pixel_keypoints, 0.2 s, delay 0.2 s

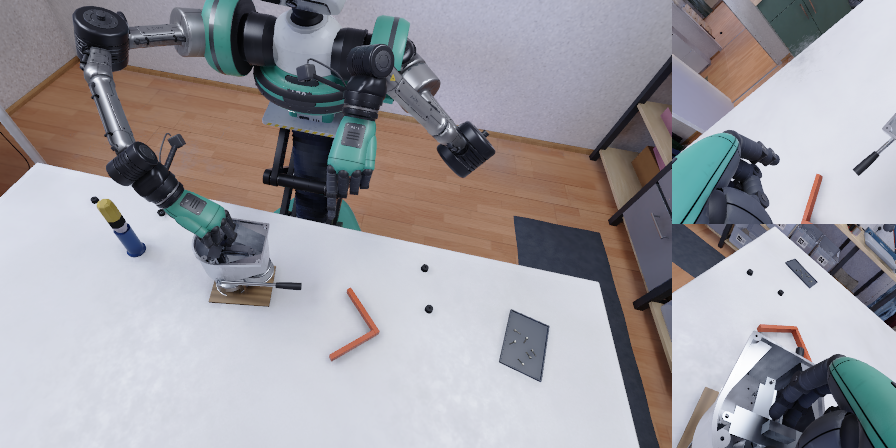R -255 27 773, -6 60 80, 97 23 -10, 22, tips 15 28 125, 24 65 125, 6 65 125, -10 40 62, -21 40 58. L 6 -64 672, -6 60 80, 22 -77 60, 72, tips 15 12 123, 15 -106 124, 6 -44 74, -10 -40 66, -21 -39 60. Base. Camera 851, 5 -60 -80

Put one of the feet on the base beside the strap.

R367460494370511495391519495t500500500i500500500m500501500r500500503l500500501 L507371500507423498497473503t500500500i500500500m500500500r500500500l500500500
